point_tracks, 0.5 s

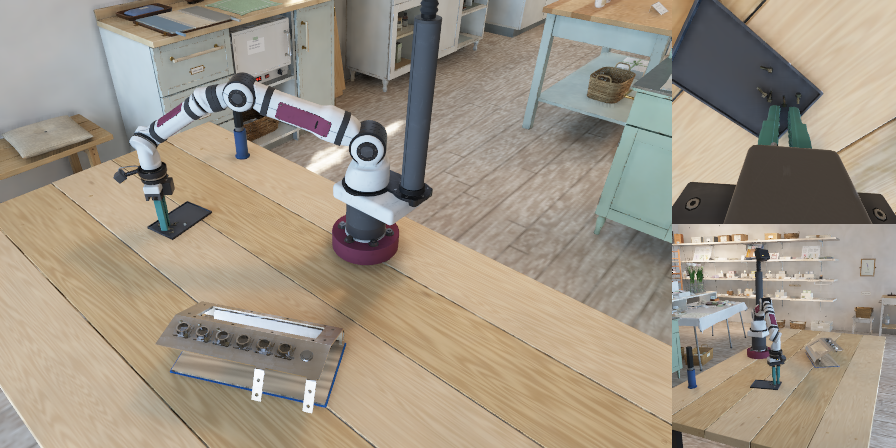R -453 -1 1406, 0 81 58, 3 58 -81, 9. Camera 850, 0 -81 -59
0: (155.0, 184.0, 1.336)
1: (165.4, 219.6, 1.418)
2: (162.8, 226.0, 1.394)

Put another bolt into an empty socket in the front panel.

0: (155.4, 185.3, 1.339)
1: (165.7, 220.7, 1.421)
2: (163.2, 227.2, 1.397)
